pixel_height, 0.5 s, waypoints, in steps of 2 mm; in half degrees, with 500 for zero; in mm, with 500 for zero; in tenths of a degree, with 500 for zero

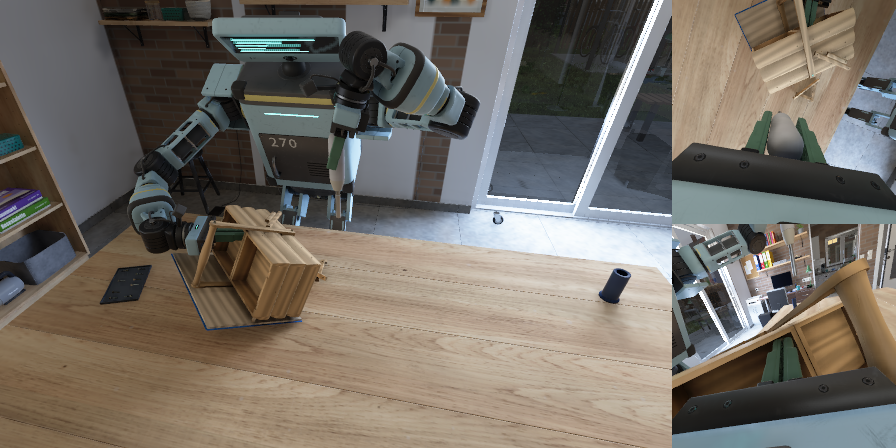R -241 521 757, 100 3 5, 5 0 -100, 2. L -7 300 715, -26 97 1, 5 0 100, 34. Base. Camera 1468, 0 54 84, 100 0 0

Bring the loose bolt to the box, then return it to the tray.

R241233474500500500503 L379163583500499500490 B500500500
